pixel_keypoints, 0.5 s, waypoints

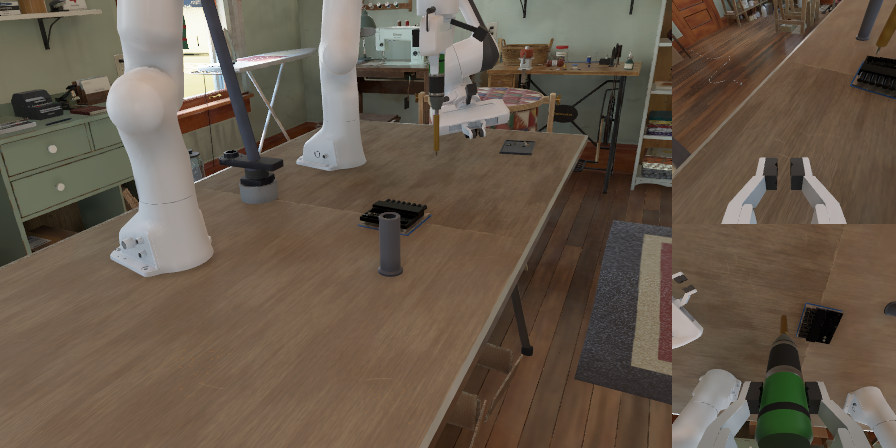R 226 -351 1194, 7 92 39, -36 39 -85, 35. L 374 -241 1421, 11 74 -66, -98 18 5, 11. Camera 1251, -6 -92 -39

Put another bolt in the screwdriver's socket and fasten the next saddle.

R546219445550306444544311449 L658292535661349570671345564
